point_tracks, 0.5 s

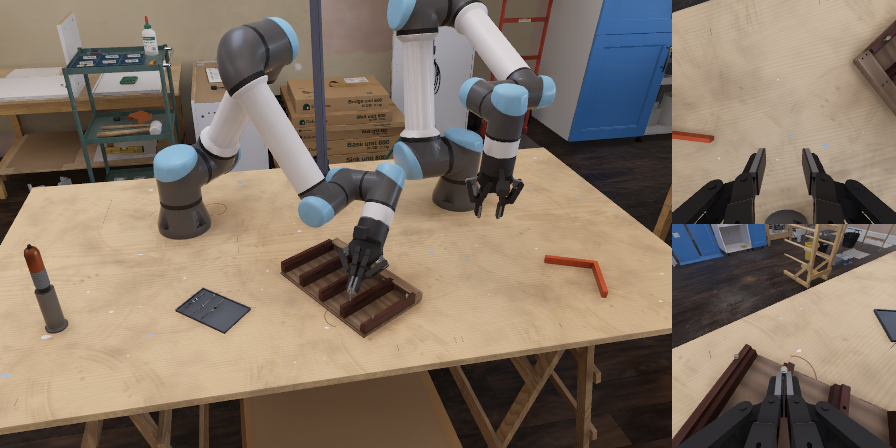R 43 135 1254, -32 91 -25, -91 -23 35, 2. L 370 -37 1319, -1 85 53, -100 -4 4, 40. Camera 1615, 1 -85 -53
0: (369.7, 233.9, 1.284)
1: (357.9, 283.0, 1.251)
2: (349.2, 280.5, 1.258)
10: (496.7, 162.7, 1.256)
11: (475.7, 207.3, 1.320)
12: (500.8, 208.3, 1.318)

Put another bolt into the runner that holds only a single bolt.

0: (369.3, 235.6, 1.287)
1: (357.2, 284.5, 1.253)
2: (349.1, 282.2, 1.260)
10: (496.7, 162.7, 1.256)
11: (475.7, 207.2, 1.320)
12: (500.8, 208.3, 1.318)
